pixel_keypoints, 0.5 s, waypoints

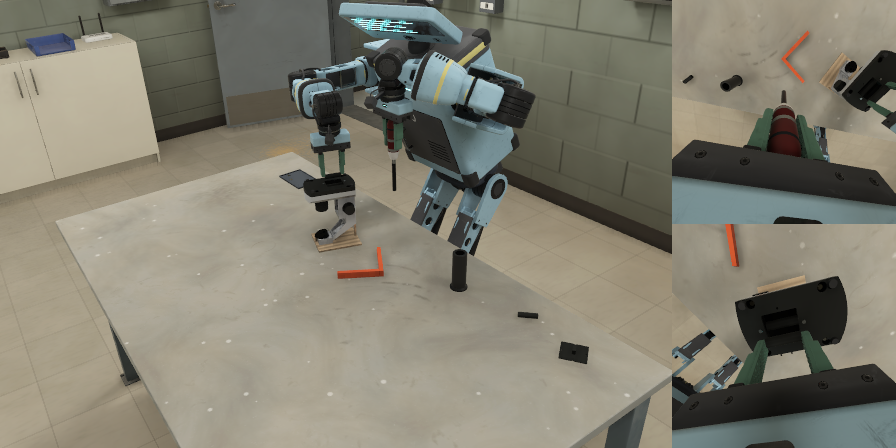R -11 -161 1868, 6 88 48, -97 17 -18, 48. L 151 -215 1629, 6 87 48, -55 -37 75, 31. Base. Camera 983, -6 -88 -48

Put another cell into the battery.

R493365501505418500487422501 L555311500551373498561380502 B500500500
